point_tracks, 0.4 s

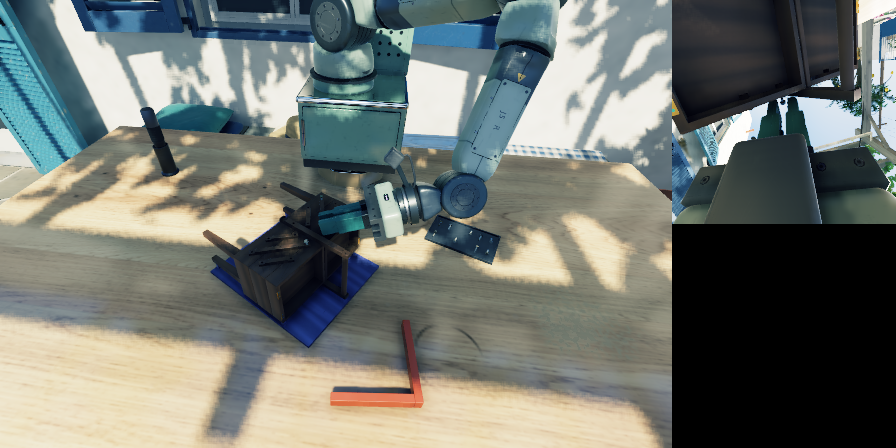R -15 -2 550, -97 21 12, 5 65 -76, 10. Camera 502, 1 -75 -66
0: (394.8, 206.3, 0.535)
1: (325.9, 216.2, 0.561)
2: (326.3, 227.4, 0.538)

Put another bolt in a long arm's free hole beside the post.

0: (395.3, 203.5, 0.531)
1: (325.9, 213.6, 0.558)
2: (326.3, 224.8, 0.535)
